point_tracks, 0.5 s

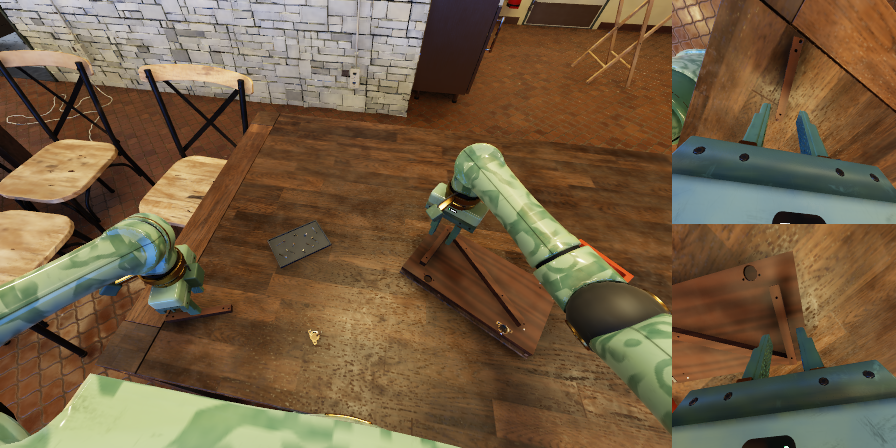R 253 24 666, -2 63 78, -76 -52 39, 34. L -290 155 577, 0 61 79, -17 -78 60, 36. Base. Camera 1397, 0 -61 -79
0: (459.2, 198.3, 0.573)
1: (451.0, 239.2, 0.656)
2: (430.7, 227.3, 0.677)
10: (167.2, 270.5, 0.482)
11: (196.5, 285.6, 0.594)
12: (192.8, 311.3, 0.560)
base: (0.000, 0.000, 0.000)

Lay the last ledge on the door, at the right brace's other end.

0: (459.3, 198.3, 0.573)
1: (451.0, 239.3, 0.656)
2: (430.7, 227.3, 0.677)
10: (181.3, 268.1, 0.484)
11: (207.9, 283.6, 0.596)
12: (205.0, 309.0, 0.562)
